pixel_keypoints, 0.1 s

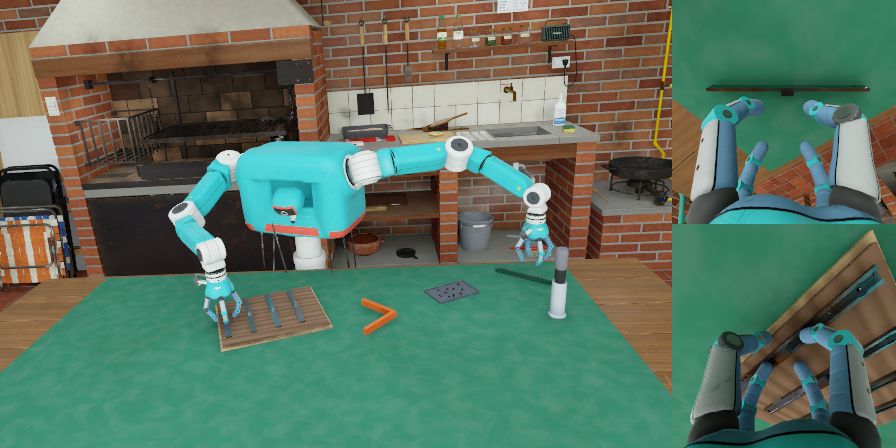R -336 278 1556, 12 93 34, 95 -20 22, 39, tips 0 -27 123, 32 0 122, 0 26 123, -28 0 123. L 651 110 1689, 7 94 33, -100 8 -1, 59, tips 0 37 123, 37 0 123, 0 -36 123, -37 0 123. Base. Camera 1543, -7 -94 -33

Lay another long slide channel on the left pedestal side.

R381582500377638499400630500t500500499i496500501m500500500r498500500 L697497500682550500708547500t500500500i500500500m500500500r500500500 B500500500
